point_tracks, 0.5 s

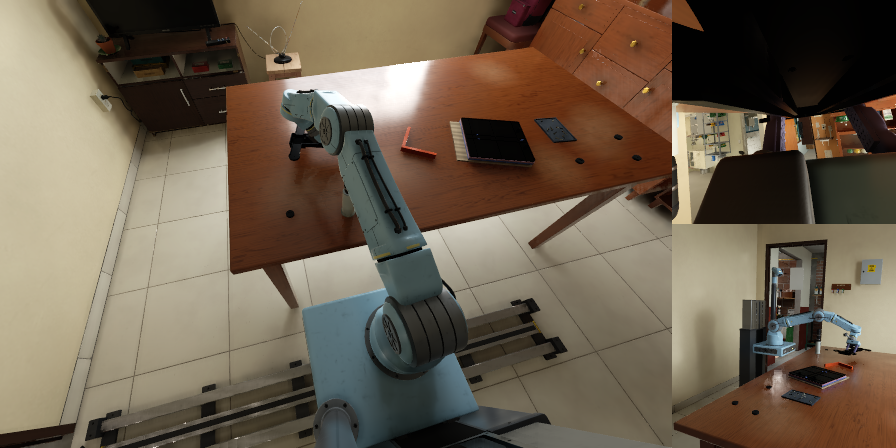R -3 -279 899, 64 45 62, 7 -84 54, 56. Base. Camera 670, 0 -54 -84
0: (310.7, 121.6, 0.825)
1: (333.4, 152.4, 0.879)
2: (335.0, 138.1, 0.919)
base: (0.000, 0.000, 0.000)

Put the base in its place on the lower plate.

0: (310.6, 121.3, 0.824)
1: (333.5, 151.2, 0.881)
2: (334.9, 138.7, 0.916)
base: (0.000, -0.034, 0.000)
